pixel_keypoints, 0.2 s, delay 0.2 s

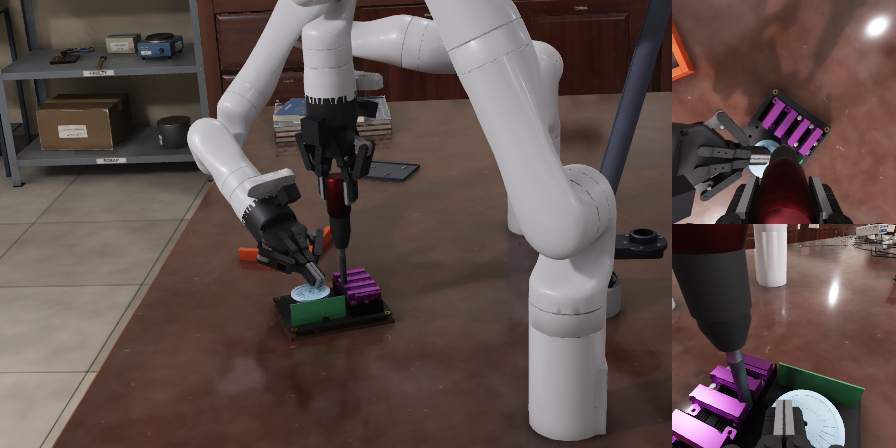R -37 76 1733, 56 67 -49, -80 26 -55, 0. L 3 -56 1672, 7 92 38, 78 19 -60, 37. Camera 1524, -7 -93 -36

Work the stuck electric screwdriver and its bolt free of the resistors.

R437508503482584504472589504 L497325501515445503490436499
